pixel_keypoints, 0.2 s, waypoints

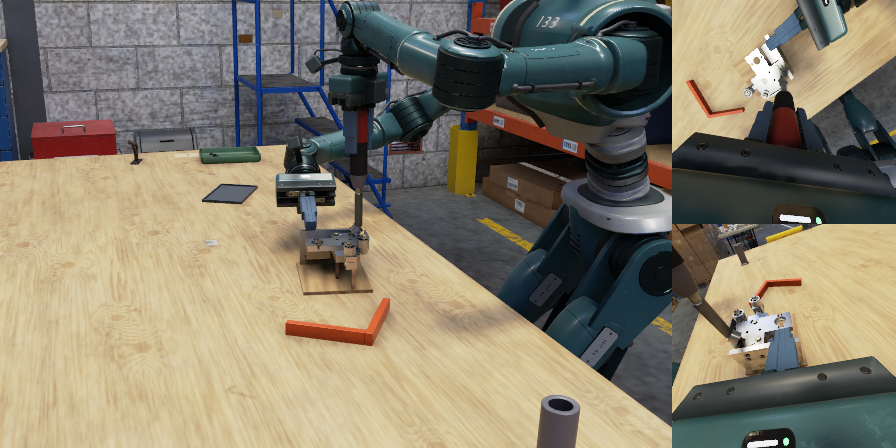R -46 -4 1376, 12 64 -76, -99 3 -14, 0. L 39 -137 1316, 0 95 30, 62 -24 75, 31. Base. Camera 1267, 1 -95 -31

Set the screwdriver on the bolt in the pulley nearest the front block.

R468439501479498501468499501 L522276499525380491517382508
